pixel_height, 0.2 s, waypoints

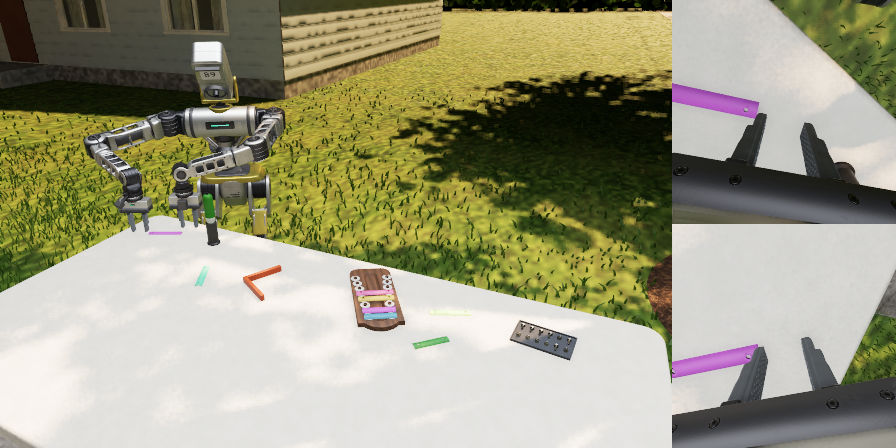R -764 809 1692, -1 100 0, -100 -1 3, 40. L -572 795 1690, 0 100 0, 100 0 -3, 40. Base. Camera 835, -1 43 90, 100 2 0

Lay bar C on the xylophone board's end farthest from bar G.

R139227026 L189226030499500500500 B500500500
